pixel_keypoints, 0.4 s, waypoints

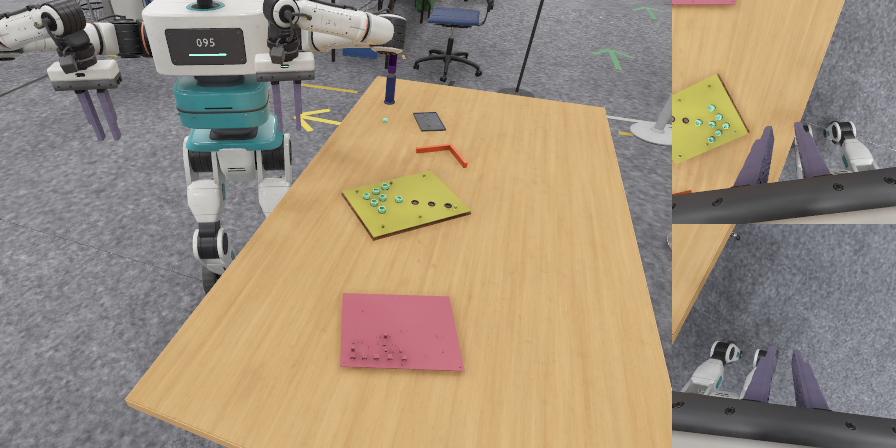R -539 -213 1021, 0 76 65, -99 7 -8, 25. L -114 -243 1056, 0 77 64, -99 7 -8, 32. Base. Camera 783, 0 -76 -64

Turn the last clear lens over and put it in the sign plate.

R262294494290366495270369493 L457276509449349507470346509 B528502607
